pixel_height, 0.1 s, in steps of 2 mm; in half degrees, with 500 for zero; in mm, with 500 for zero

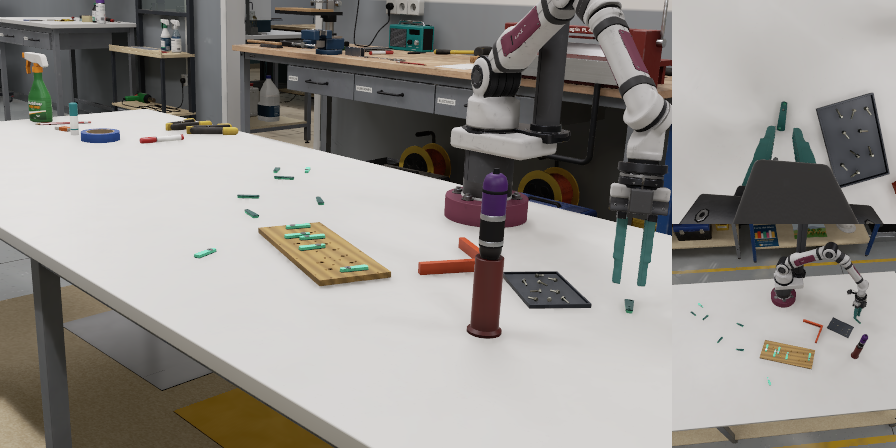R 452 409 1181, -6 99 -16, -96 -1 28, 24. Camera 1213, 1 27 96, 100 -2 0

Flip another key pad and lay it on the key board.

R632286393499504499500
